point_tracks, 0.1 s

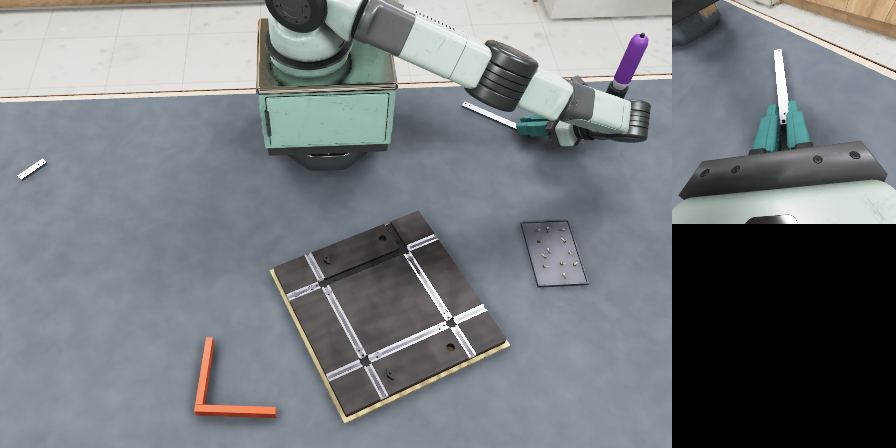R 413 -215 1450, -71 -7 70, 55 -68 49, 13. Camera 1071, 0 -58 -81
0: (577.1, 122.6, 1.366)
1: (520.9, 129.3, 1.442)
2: (527.2, 120.0, 1.459)

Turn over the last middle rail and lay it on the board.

0: (577.8, 117.5, 1.357)
1: (522.0, 125.5, 1.436)
2: (527.8, 117.0, 1.451)
